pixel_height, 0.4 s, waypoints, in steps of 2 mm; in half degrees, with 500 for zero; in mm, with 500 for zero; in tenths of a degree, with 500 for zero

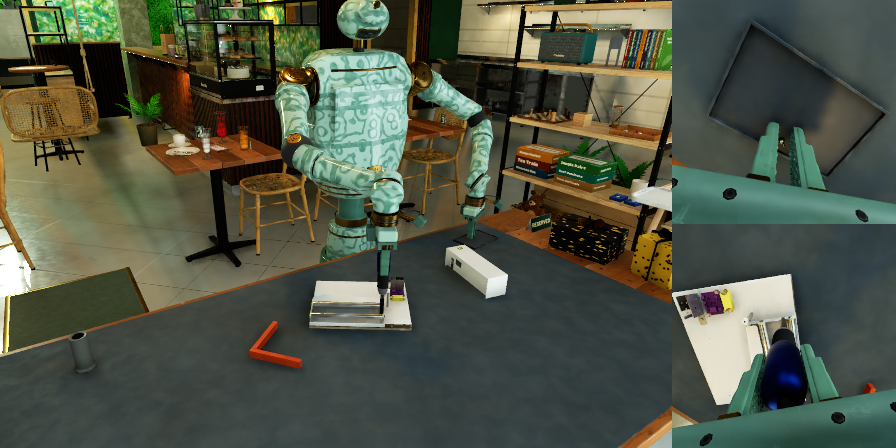R 118 570 1071, -1 100 0, 3 0 -100, 35. L 503 729 1625, 0 100 1, -54 1 -84, 13. Base. Camera 1505, 0 39 92, 100 0 0

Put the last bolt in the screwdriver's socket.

R381267465500500500490 L470233388500500500496 B500500500
